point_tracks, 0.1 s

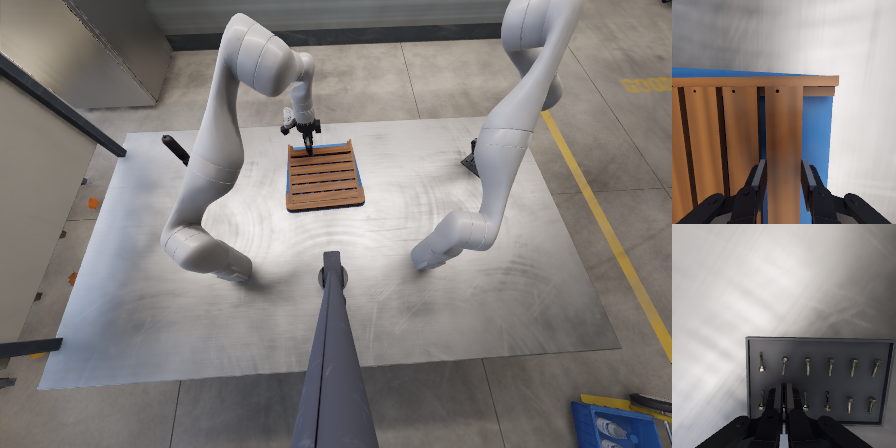R 586 -268 932, 0 36 93, 66 70 -27, 2. L -109 -315 928, 2 46 89, -11 -88 46, 34. Camera 800, 0 -36 -93
0: (494.9, 138.2, 0.820)
1: (473.5, 157.0, 0.935)
2: (477.9, 160.3, 0.929)
10: (304.8, 122.1, 0.822)
11: (308.4, 142.2, 0.941)
12: (309.2, 151.7, 0.916)

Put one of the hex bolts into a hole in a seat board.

0: (494.8, 138.4, 0.821)
1: (473.6, 157.3, 0.936)
2: (477.6, 160.3, 0.930)
10: (304.8, 122.5, 0.822)
11: (308.6, 143.5, 0.939)
12: (309.1, 151.2, 0.919)
